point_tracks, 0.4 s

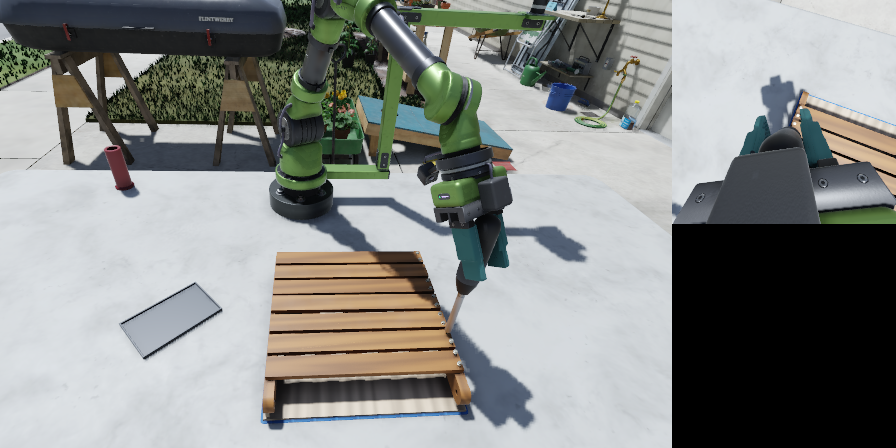R 201 54 491, 26 95 16, -83 30 -47, 38. Camera 551, 5 -80 -60
0: (466.7, 176.3, 0.472)
1: (498.3, 255.8, 0.505)
2: (470.8, 271.2, 0.478)

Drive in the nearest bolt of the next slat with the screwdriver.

0: (465.4, 181.6, 0.478)
1: (487.7, 264.8, 0.502)
2: (478.3, 270.1, 0.493)
